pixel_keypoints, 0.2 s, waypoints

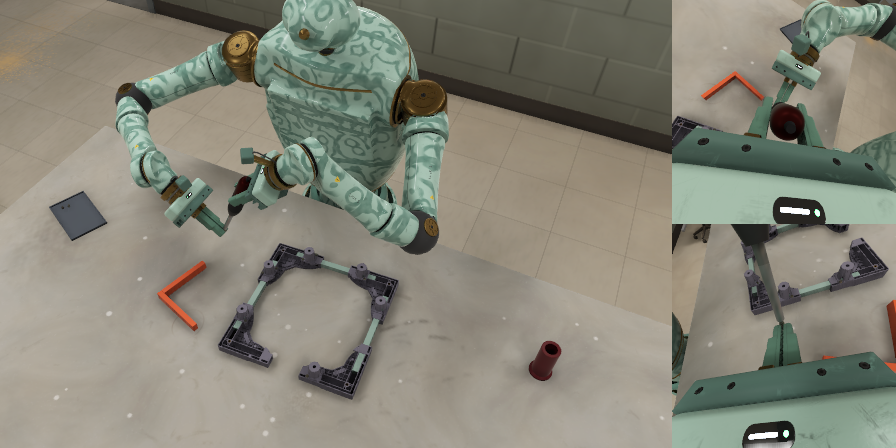R -271 13 1383, 72 66 20, -44 67 -60, 2. L -207 -65 1246, -73 26 64, 21 -79 57, 32. Base. Camera 1134, 0 -67 -74

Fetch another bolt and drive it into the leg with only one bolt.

R345456500386503498383510501 L440428502406443500400465504
